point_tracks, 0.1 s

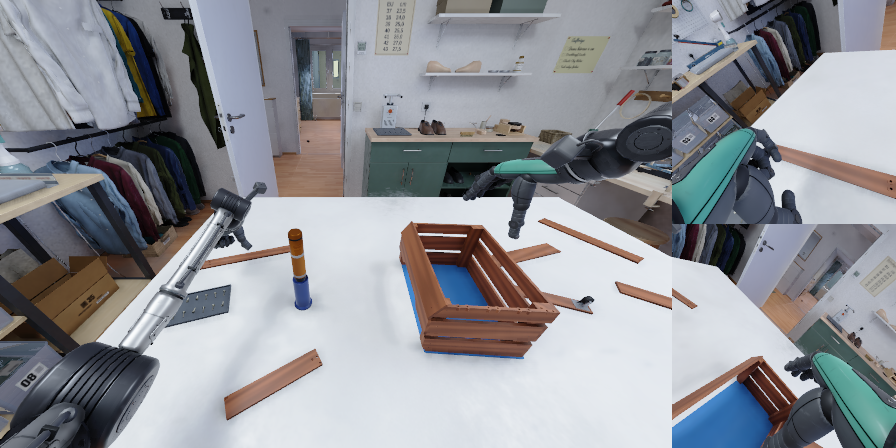R 305 -23 443, -5 74 67, -26 -66 71, 96, tips 15 -12 123, 21 106 124, 4 106 125, -13 107 122, -28 104 102. L -289 64 664, 10 72 69, 89 25 -39, 24, tips 16 -20 106, 17 -74 107, 6 -43 75, -10 -40 66, -22 -39 59. Base. Head 0 23. Camera 1273, 0 -84 -54
0: (526.7, 153.6, 0.363)
1: (513.3, 231.1, 0.402)
2: (469.1, 194.6, 0.484)
3: (0.015, -0.012, 0.123)
4: (0.021, 0.106, 0.124)
5: (0.004, 0.106, 0.125)
6: (-0.013, 0.107, 0.122)
7: (-0.028, 0.104, 0.102)
10: (219.0, 214.3, 0.582)
11: (242.9, 246.6, 0.656)
12: (232.4, 242.4, 0.673)
13: (0.016, -0.020, 0.106)
14: (0.017, -0.074, 0.107)
15: (0.006, -0.043, 0.075)
16: (-0.010, -0.040, 0.066)
17: (-0.022, -0.039, 0.059)
base: (0.000, 0.000, 0.000)
head: (0.000, 0.400)

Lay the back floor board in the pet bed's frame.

0: (526.7, 153.5, 0.363)
1: (513.2, 231.1, 0.402)
2: (469.1, 194.5, 0.484)
10: (209.1, 206.6, 0.574)
11: (235.4, 240.2, 0.647)
12: (226.1, 235.5, 0.667)
14: (0.017, -0.074, 0.108)
17: (-0.021, -0.039, 0.059)
